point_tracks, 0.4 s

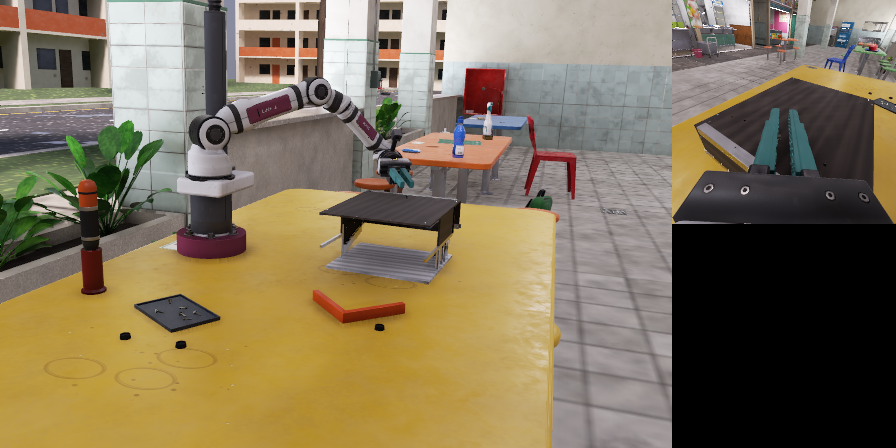R 173 -101 1541, 16 41 -90, -99 2 -16, 12. Camera 1193, 3 -97 -23
0: (393.3, 166.2, 1.649)
1: (411.2, 182.1, 1.543)
2: (398.7, 182.2, 1.538)

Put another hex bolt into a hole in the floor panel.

0: (387.0, 159.5, 1.586)
1: (395.4, 180.2, 1.481)
2: (382.0, 181.4, 1.484)
